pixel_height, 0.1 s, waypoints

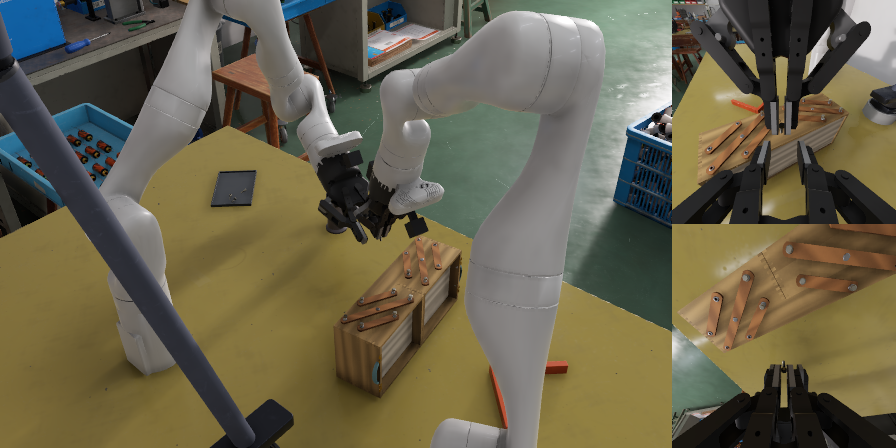R 49 730 975, -15 94 29, -89 0 -46, 6. L 27 760 1011, 41 45 -79, -89 0 -46, 30. Camera 945, -2 60 80, 100 4 0

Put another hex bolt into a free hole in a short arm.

R426230206500500500497 L352193231501491526500
